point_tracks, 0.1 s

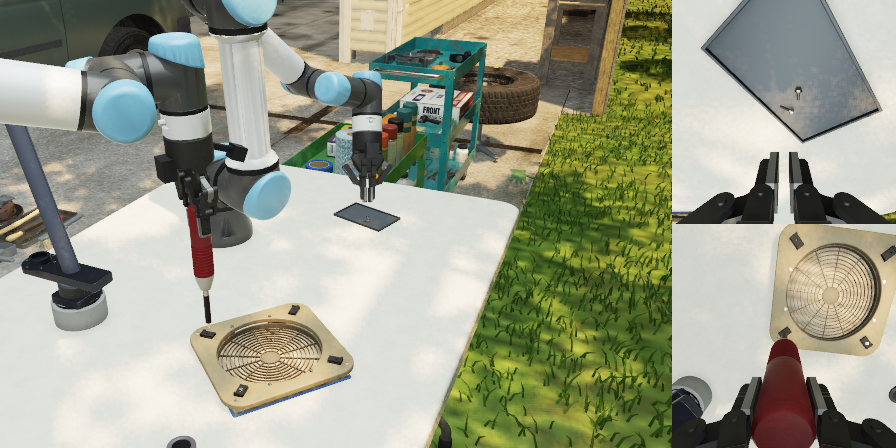R -228 -9 1082, 2 89 46, 57 37 -73, 35. L 79 -80 1635, 1 100 3, 98 -1 22, 8. Camera 732, 1 -90 -44
0: (188.7, 149.7, 1.026)
1: (191.0, 211.6, 1.102)
2: (204.7, 223.5, 1.061)
10: (366.2, 143.3, 1.632)
11: (371.8, 191.2, 1.638)
12: (361.1, 191.2, 1.631)

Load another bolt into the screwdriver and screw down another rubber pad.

0: (188.6, 148.9, 1.026)
1: (192.0, 211.9, 1.098)
2: (203.4, 221.8, 1.064)
10: (366.8, 146.1, 1.646)
11: (373.2, 193.4, 1.655)
12: (361.9, 193.7, 1.652)
